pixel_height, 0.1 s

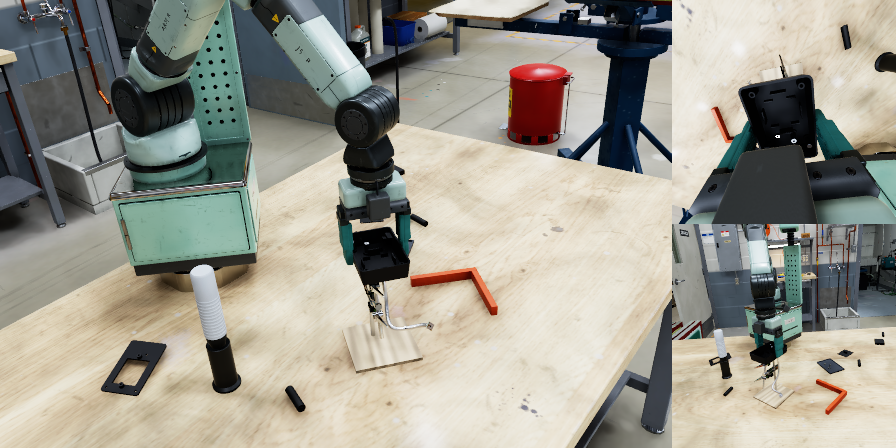R 18 530 855, 0 100 0, -98 0 -20, 79. Camera 727, -4 49 87, 100 9 0

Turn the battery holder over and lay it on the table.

R375249196500500500515
